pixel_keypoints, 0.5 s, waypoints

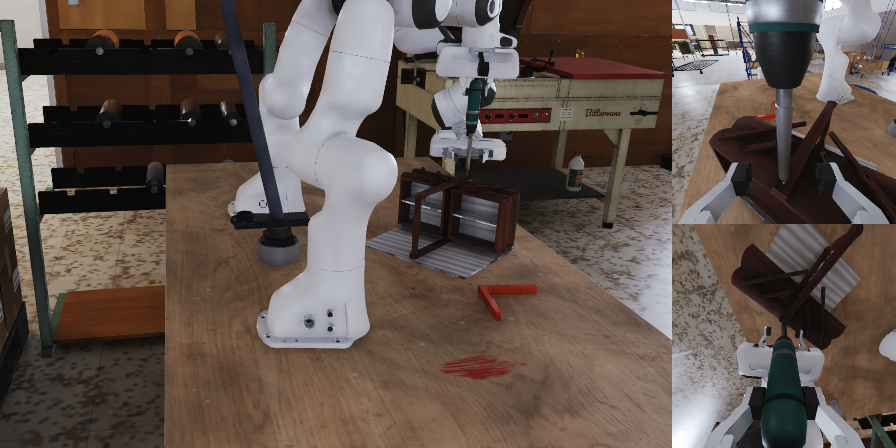R 349 -334 1767, -3 94 34, -100 -4 3, 31. L 346 -174 1846, -13 47 -87, -99 -7 11, 56. Camera 674, 3 -94 -34

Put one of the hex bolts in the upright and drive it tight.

R641230501641303501633303501 L629375500616399500645401500
